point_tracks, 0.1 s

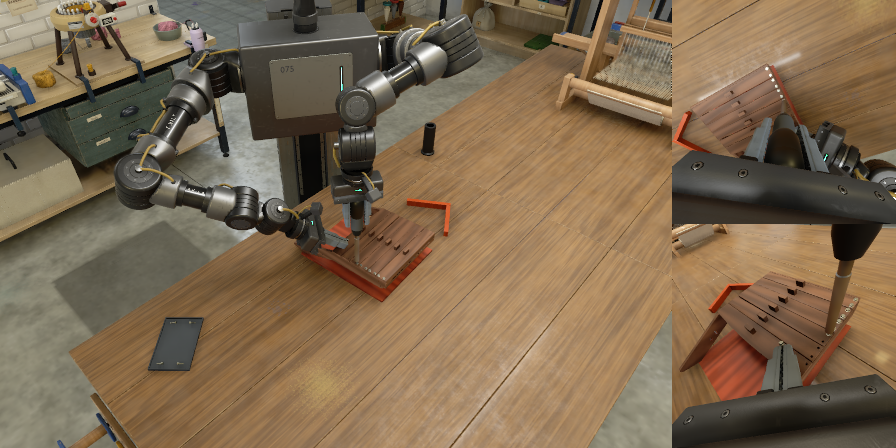R 16 49 1329, 82 32 47, 17 65 -74, 2. L 49 -10 1194, 3 75 66, -98 14 -11, 35. Base. Camera 1008, -3 -75 -66
0: (301.7, 227.1, 1.273)
1: (340.3, 238.8, 1.337)
2: (341.8, 244.5, 1.321)
10: (355.8, 177.5, 1.115)
11: (344.4, 220.4, 1.191)
12: (367.3, 217.2, 1.197)
base: (0.000, 0.000, 0.000)

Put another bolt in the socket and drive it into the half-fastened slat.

0: (301.6, 226.4, 1.270)
1: (340.3, 238.3, 1.334)
2: (341.7, 243.5, 1.319)
10: (356.0, 176.4, 1.111)
11: (346.7, 219.2, 1.189)
12: (365.4, 216.6, 1.194)
base: (0.000, 0.000, 0.001)
